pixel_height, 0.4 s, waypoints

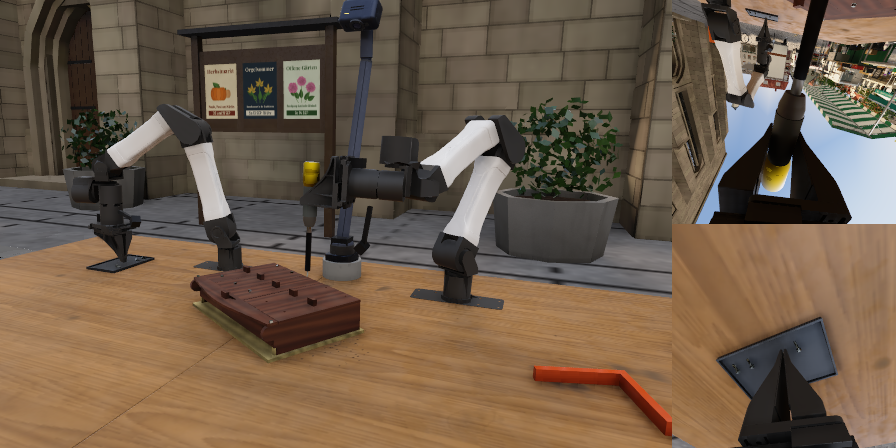R -568 343 1257, -2 100 0, -55 -1 -84, 2. L -55 140 965, -95 -4 30, -30 -4 -95, 29. Camera 368, 0 19 98, 100 -1 0

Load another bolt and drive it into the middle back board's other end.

R122256027499556500499 L307200228500500500495
